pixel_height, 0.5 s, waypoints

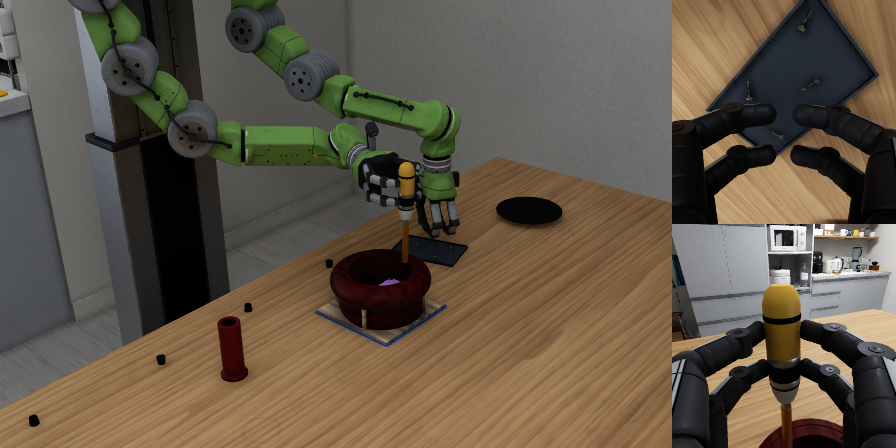R 98 628 1436, 42 1 -91, -91 0 -42, 22, tips 18 -20 145, 18 18 145, -18 19 145, -18 -19 145. L 183 839 1680, 0 100 0, -27 0 96, 11, tips 19 13 130, 18 -13 131, -18 -14 130, -18 13 130. Base. Camera 883, -2 43 90, 100 4 0

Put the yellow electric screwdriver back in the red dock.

R310201273498549499485t500529485i500461478m500461478r500542474 L436232044500500500501t500500500i500500500m500500500r500500500 B500500500
